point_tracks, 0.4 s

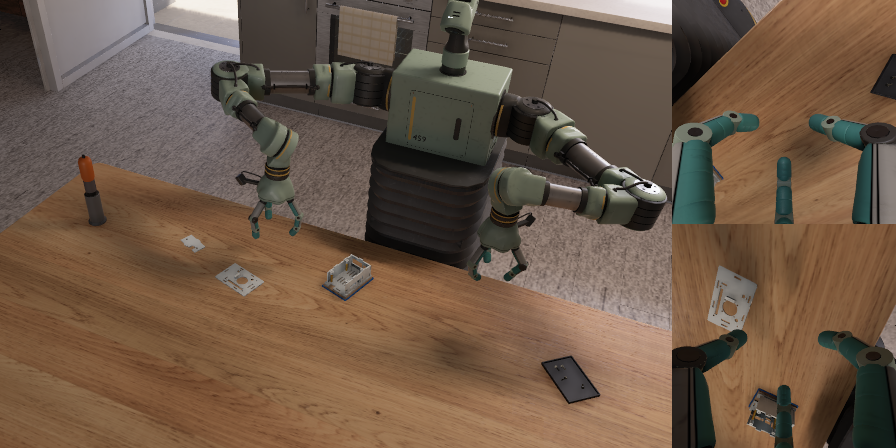R -159 5 1702, -11 83 55, 69 -34 64, 89, tips 0 -55 146, 44 26 146, -44 26 146. L 355 108 1546, -4 79 62, 87 33 -36, 62, tips 0 39 141, 34 -19 141, -34 -19 141. Base. Camera 1158, 4 -79 -61
0: (275.1, 184.3, 1.636)
1: (255.6, 232.5, 1.667)
2: (287.7, 218.0, 1.737)
3: (0.000, -0.055, 0.146)
4: (0.044, 0.026, 0.146)
5: (-0.044, 0.026, 0.146)
10: (499.6, 229.2, 1.472)
11: (506.8, 276.4, 1.531)
12: (472.6, 263.8, 1.560)
13: (0.000, 0.039, 0.141)
14: (0.034, -0.019, 0.141)
15: (-0.034, -0.019, 0.141)
base: (0.000, 0.000, 0.000)

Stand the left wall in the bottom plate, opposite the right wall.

0: (227.6, 176.8, 1.654)
1: (217.0, 221.8, 1.702)
2: (239.5, 211.8, 1.745)
3: (0.000, -0.044, 0.146)
4: (0.037, 0.021, 0.146)
5: (-0.037, 0.021, 0.146)
10: (499.5, 229.2, 1.472)
11: (506.8, 276.4, 1.531)
12: (472.5, 263.8, 1.560)
